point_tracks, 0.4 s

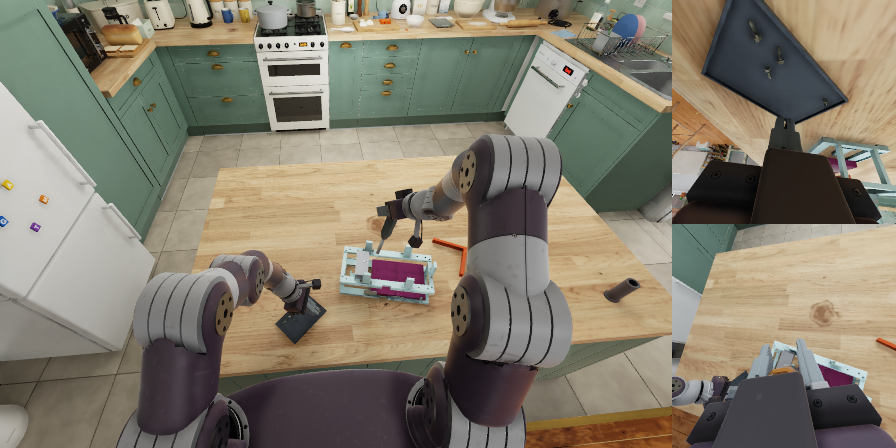R 148 -40 827, -34 2 94, 92 -19 34, 35. L -73 284 944, 46 62 64, 15 -76 63, 2. Base. Camera 944, 0 -64 -76
0: (411.1, 205.9, 0.714)
1: (378.1, 210.7, 0.817)
2: (394.7, 207.3, 0.836)
10: (292.5, 292.6, 0.867)
11: (313.3, 306.5, 0.951)
12: (312.0, 312.8, 0.937)
base: (0.000, 0.000, 0.000)

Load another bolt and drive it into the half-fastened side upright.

0: (404.7, 218.4, 0.690)
1: (369.4, 220.7, 0.787)
2: (383.0, 218.9, 0.807)
10: (289.6, 297.0, 0.872)
11: (316.6, 305.1, 0.952)
12: (316.8, 310.9, 0.939)
